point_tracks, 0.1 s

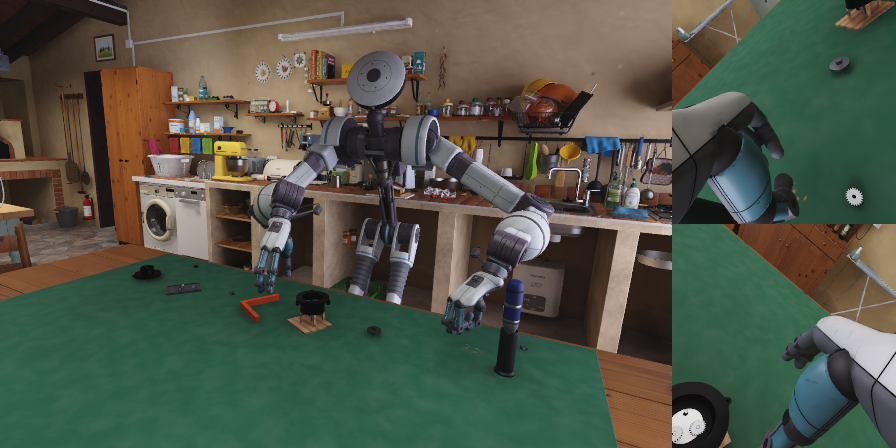R -166 154 1097, -3 98 21, -31 19 -93, 116, tips 21 -10 153, 34 126 155, 9 126 155. L 335 287 1029, -2 98 21, 86 -9 51, 11, tips 24 -36 133, 26 -81 136, 8 -54 93. Base. Camera 531, 2 -98 -21
0: (276.0, 236.2, 1.072)
1: (286.4, 270.2, 1.161)
2: (264.6, 285.6, 1.034)
3: (0.021, -0.010, 0.153)
4: (0.034, 0.126, 0.155)
5: (0.009, 0.126, 0.155)
10: (465.8, 288.8, 1.003)
11: (465.6, 330.1, 1.037)
12: (457.4, 332.9, 1.021)
13: (0.024, -0.036, 0.133)
14: (0.026, -0.081, 0.136)
15: (0.008, -0.054, 0.093)
base: (0.000, 0.000, 0.000)

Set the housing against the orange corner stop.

0: (277.3, 236.3, 1.074)
1: (287.6, 270.3, 1.162)
2: (265.9, 285.6, 1.035)
3: (0.021, -0.011, 0.153)
4: (0.034, 0.126, 0.154)
5: (0.009, 0.127, 0.155)
10: (465.8, 288.9, 1.003)
11: (465.6, 330.1, 1.037)
12: (457.4, 332.9, 1.021)
13: (0.024, -0.036, 0.134)
